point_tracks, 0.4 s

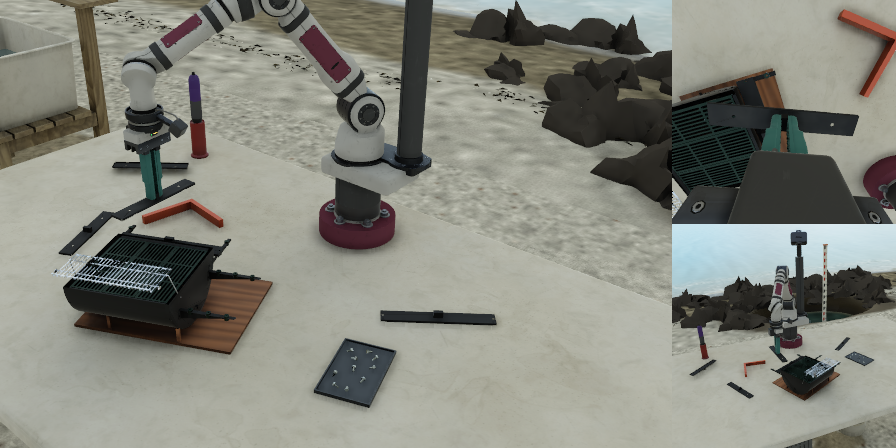R -357 -64 1483, -1 87 50, 58 -40 71, 7. Camera 839, 1 -87 -49
0: (146.1, 133.6, 1.423)
1: (147.8, 192.8, 1.473)
2: (158.1, 187.8, 1.492)

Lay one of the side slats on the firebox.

0: (155.3, 140.1, 1.333)
1: (159.0, 202.5, 1.384)
2: (165.9, 198.0, 1.400)
